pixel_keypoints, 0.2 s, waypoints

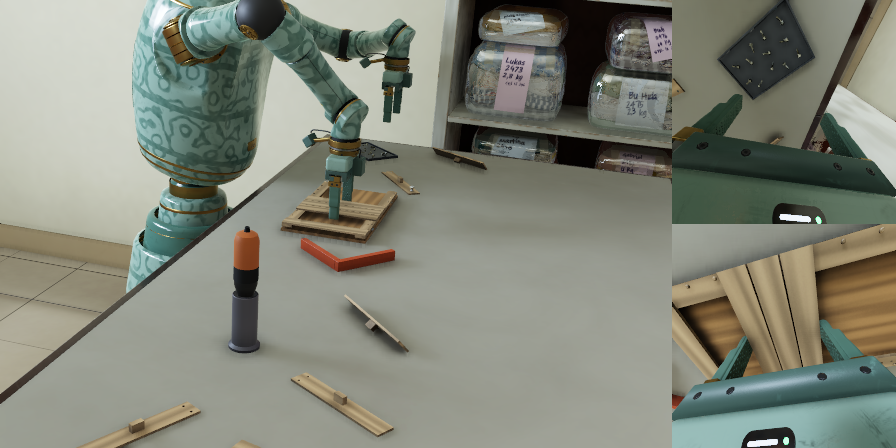R 10 -38 1909, -6 94 35, 28 -32 91, 91. L 153 -302 2410, -6 94 34, 27 -32 91, 110. Base. Camera 643, 6 -94 -34

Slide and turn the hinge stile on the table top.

R507393500498484502509463498 L558269500
